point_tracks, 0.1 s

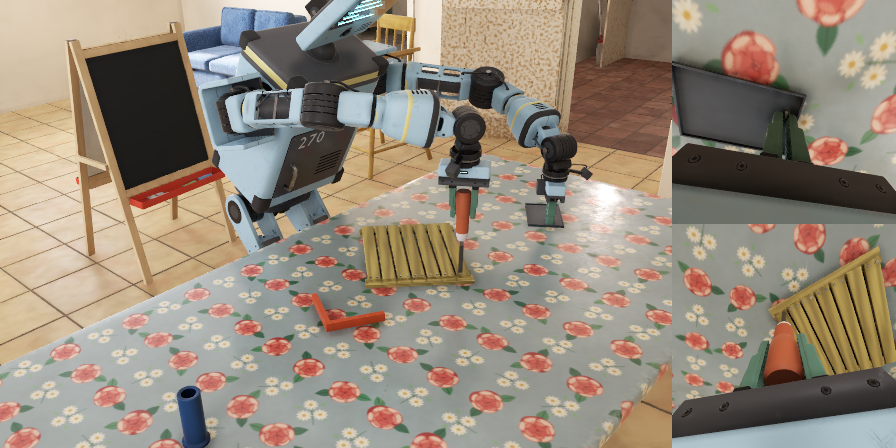R 291 -27 1513, 4 90 44, -96 -8 25, 34. L 593 -13 1832, 3 90 43, -17 43 -89, 6. Base. Camera 810, -4 -90 -43
0: (464.2, 161.8, 1.461)
1: (474.0, 211.9, 1.506)
2: (450.1, 210.2, 1.520)
10: (553.9, 178.0, 1.780)
11: (549.4, 220.3, 1.821)
12: (548.3, 216.3, 1.843)
base: (0.000, 0.000, 0.000)

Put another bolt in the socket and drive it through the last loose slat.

0: (464.2, 161.7, 1.460)
1: (466.5, 211.3, 1.510)
2: (457.7, 210.6, 1.515)
10: (553.8, 178.4, 1.781)
11: (549.4, 220.8, 1.820)
12: (548.2, 216.5, 1.845)
